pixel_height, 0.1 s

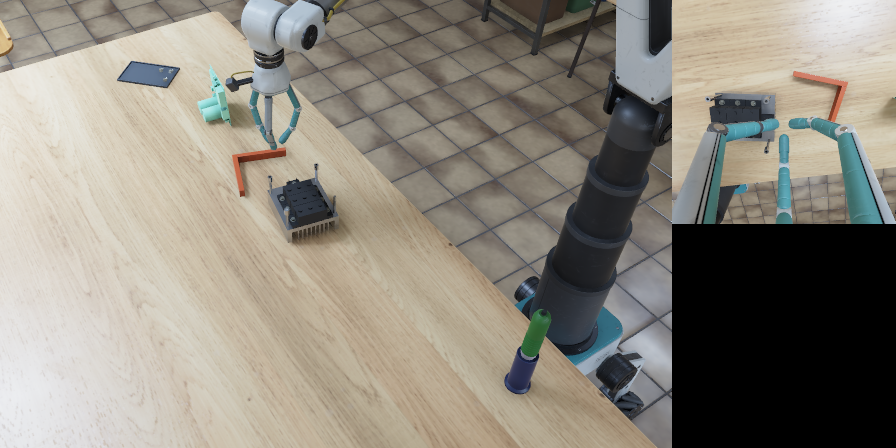R -121 983 1201, 0 100 0, 10 0 100, 16, tips 0 -15 199, 13 7 200, -13 8 199. Base. Camera 1141, 1 72 69, 100 -1 0

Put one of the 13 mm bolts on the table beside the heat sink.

R274140159500500500501t500499500i500501499m500500500 B500497500
